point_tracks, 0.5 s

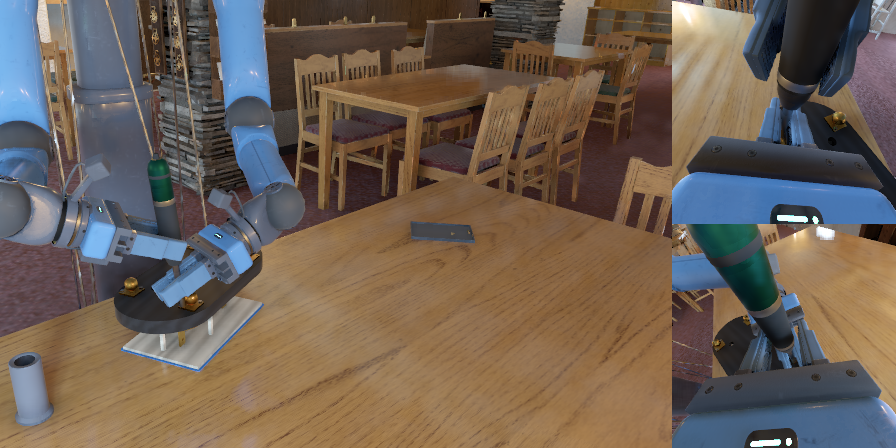R -234 26 863, 79 21 58, 47 41 -78, 38. L -246 99 886, -71 57 -40, -64 -29 71, 14. Base. Camera 573, 3 -92 -38
0: (83.3, 223.7, 0.794)
1: (165.2, 232.6, 0.886)
2: (175.6, 250.2, 0.840)
10: (230.5, 242.7, 0.935)
11: (160.9, 286.7, 0.898)
12: (171.1, 295.3, 0.874)
base: (0.000, 0.000, 0.000)

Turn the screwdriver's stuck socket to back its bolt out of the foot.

0: (82.4, 222.7, 0.793)
1: (164.8, 232.2, 0.885)
2: (174.9, 249.3, 0.839)
10: (225.2, 239.3, 0.944)
11: (162.8, 288.5, 0.891)
12: (170.6, 292.9, 0.879)
